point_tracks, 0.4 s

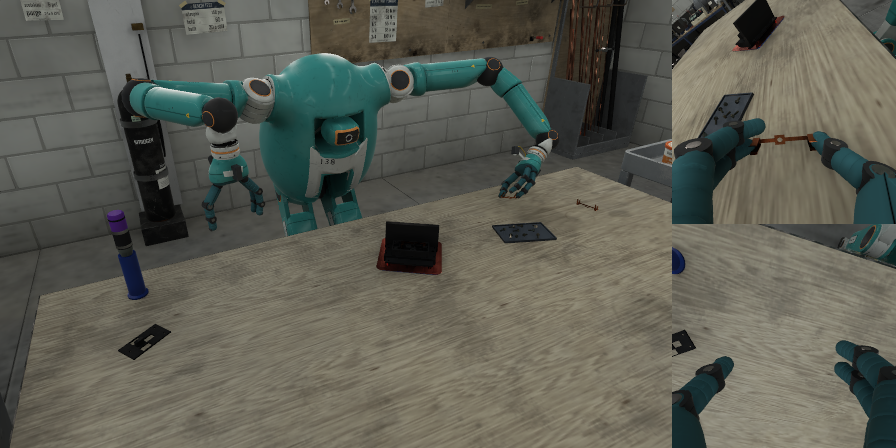R -233 -19 1069, 3 88 47, 74 -34 58, 99, tips 0 -59 145, 12 58 147, -12 58 147. L 549 -100 1458, -61 76 -22, -30 4 95, 49, tips 0 35 145, 12 -26 146, -12 -36 147. Base. Camera 664, -3 -88 -47
0: (226.9, 166.1, 1.012)
1: (211.2, 223.5, 1.034)
2: (255.9, 206.7, 1.104)
3: (0.000, -0.059, 0.145)
4: (0.012, 0.058, 0.147)
5: (-0.012, 0.058, 0.147)
10: (528.5, 163.8, 1.484)
11: (501.7, 192.6, 1.490)
12: (516.0, 190.3, 1.425)
13: (0.000, 0.035, 0.145)
14: (0.012, -0.026, 0.146)
15: (-0.012, -0.036, 0.147)
base: (0.000, 0.000, 0.000)

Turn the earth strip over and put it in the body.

0: (227.0, 166.1, 1.012)
1: (211.2, 223.6, 1.034)
2: (256.0, 206.7, 1.103)
4: (0.012, 0.058, 0.146)
5: (-0.012, 0.058, 0.146)
10: (514.3, 181.9, 1.472)
11: (485.7, 199.9, 1.438)
12: (501.0, 201.7, 1.396)
13: (0.000, 0.028, 0.144)
15: (-0.012, -0.025, 0.146)
